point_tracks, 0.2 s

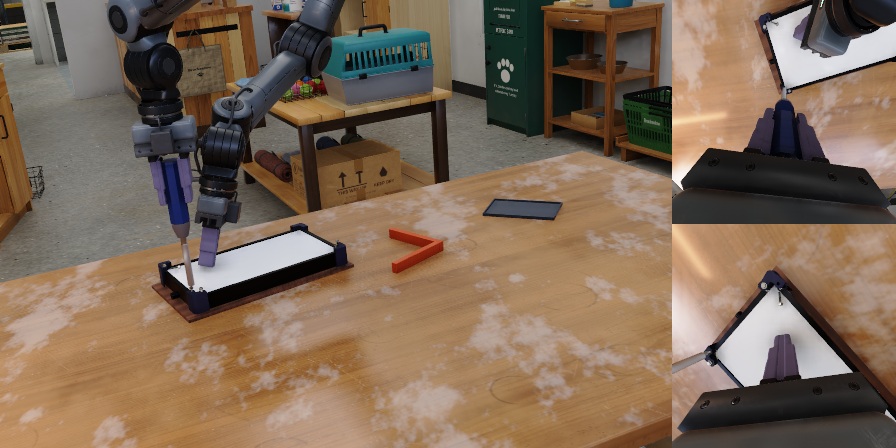R -237 65 1434, -17 97 18, 4 -18 98, 0. L -259 -47 1261, 10 94 33, 99 -11 3, 30. Base. Camera 583, -10 -93 -35
0: (215.6, 194.7, 1.412)
1: (205.0, 259.5, 1.424)
2: (207.2, 257.1, 1.443)
10: (162.2, 121.1, 1.221)
11: (190.2, 192.1, 1.261)
12: (159.5, 195.6, 1.260)
base: (0.000, 0.000, 0.000)

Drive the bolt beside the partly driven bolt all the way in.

0: (215.7, 196.2, 1.414)
1: (204.9, 261.0, 1.424)
2: (207.3, 258.3, 1.446)
10: (161.9, 120.7, 1.219)
11: (180.5, 193.1, 1.258)
12: (168.4, 194.0, 1.260)
